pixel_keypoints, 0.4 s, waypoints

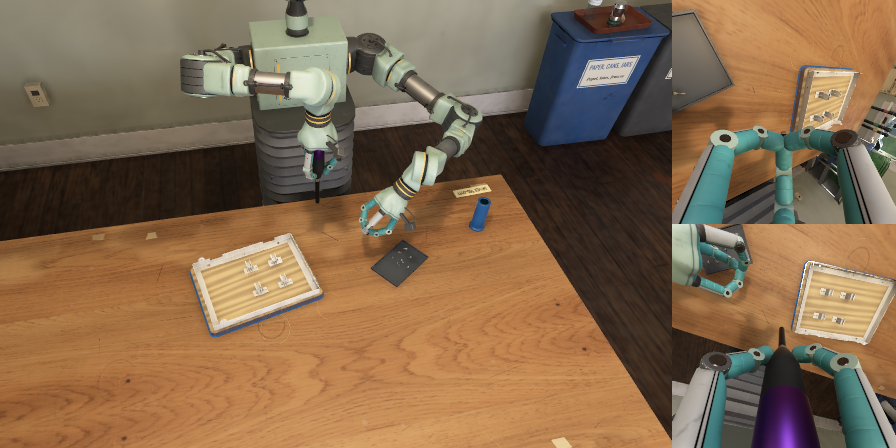R -49 -136 1301, -5 69 72, -100 2 -9, 24, tips 0 -22 144, 17 9 144, -17 9 144. L 78 20 1399, -61 68 41, -34 25 -91, 0, tips 0 8 132, 6 -4 132, -6 -4 132. Base. Camera 1165, 2 -68 -73

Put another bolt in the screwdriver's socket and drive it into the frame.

R497362501500420500489420502t502525486i468480473m523485483 L551461521513496503517501501t500498498i496503497m503502498 B500500500
